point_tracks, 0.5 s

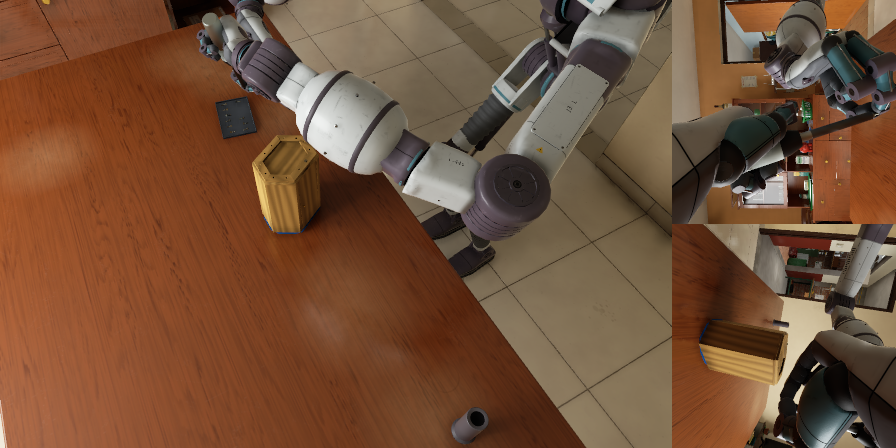R -211 -308 1120, -47 88 -4, 84 44 -31, 0, tips 25 50 133, 28 66 135, 9 56 79. L -288 -345 1000, -88 11 47, -4 96 -29, 0, tips 83 -118 97, 31 -49 96, 7 -42 80. Base. Camera 1008, 1 -55 -83
0: (268.1, 43.2, 1.125)
1: (239.8, 87.0, 1.123)
2: (246.6, 90.1, 1.117)
3: (0.025, 0.050, 0.133)
4: (0.028, 0.066, 0.135)
5: (0.009, 0.056, 0.079)
10: (240.3, 37.5, 0.943)
11: (193.7, 58.5, 0.997)
12: (194.9, 50.2, 1.003)
13: (0.083, -0.118, 0.097)
14: (0.031, -0.049, 0.096)
15: (0.007, -0.042, 0.080)
base: (0.000, 0.000, 0.000)

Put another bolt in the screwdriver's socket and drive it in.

0: (267.4, 42.4, 1.125)
1: (239.0, 86.2, 1.123)
2: (245.9, 89.3, 1.117)
3: (0.025, 0.055, 0.130)
4: (0.029, 0.063, 0.134)
10: (240.3, 37.0, 0.943)
11: (193.8, 58.3, 0.997)
12: (195.0, 49.9, 1.002)
13: (0.083, -0.118, 0.098)
14: (0.032, -0.049, 0.089)
15: (0.007, -0.046, 0.073)
